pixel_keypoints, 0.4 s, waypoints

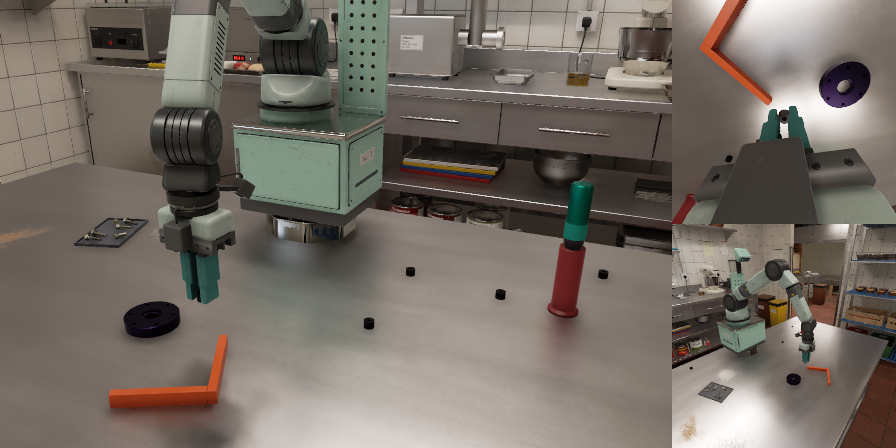R -190 95 843, 0 93 36, -87 -18 46, 15. Camera 480, 0 -93 -36

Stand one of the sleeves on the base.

R312491533326607536316601528
